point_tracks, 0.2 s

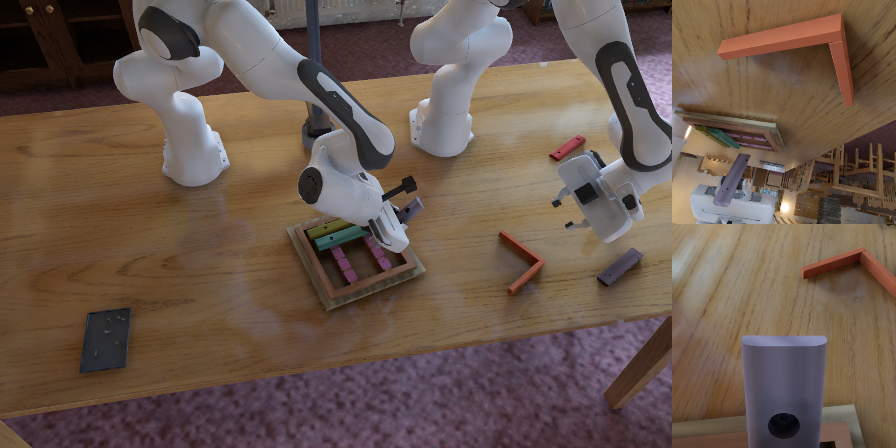R 141 -13 1301, 68 23 70, 32 76 -56, 31. L 512 -23 1277, -75 51 42, 31 83 -46, 50. Camera 1137, 0 -64 -77
0: (362.5, 204.4, 1.218)
1: (392.3, 209.1, 1.316)
2: (400.9, 225.9, 1.287)
10: (614.8, 183.8, 1.227)
11: (571.4, 225.7, 1.261)
12: (555.9, 199.9, 1.294)

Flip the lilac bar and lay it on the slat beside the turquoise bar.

0: (363.3, 202.0, 1.222)
1: (379.2, 214.7, 1.334)
2: (387.2, 229.7, 1.310)
10: (629.0, 188.1, 1.224)
11: (592.4, 234.1, 1.275)
12: (574.1, 209.2, 1.307)
